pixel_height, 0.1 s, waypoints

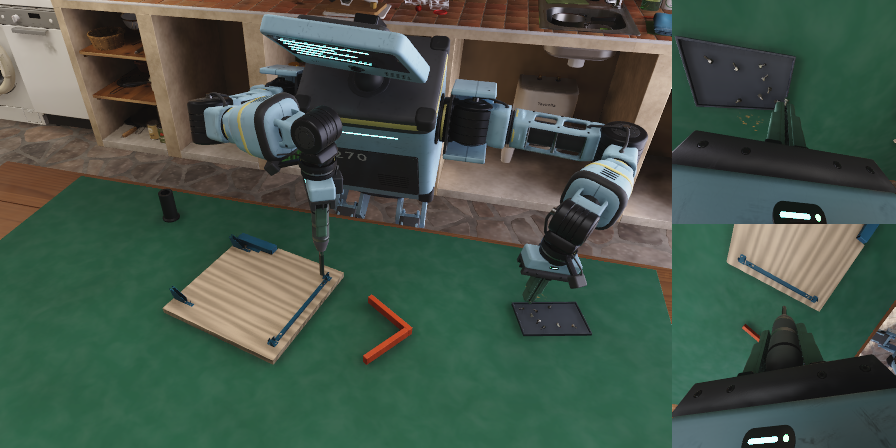R -41 638 841, -1 100 0, -18 0 98, 35. L 412 821 821, -18 98 5, -98 -18 5, 2. Base. Camera 889, -1 60 80, 100 1 0

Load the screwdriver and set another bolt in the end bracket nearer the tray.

R318223252500496500490 L515293068499515512498 B500500500
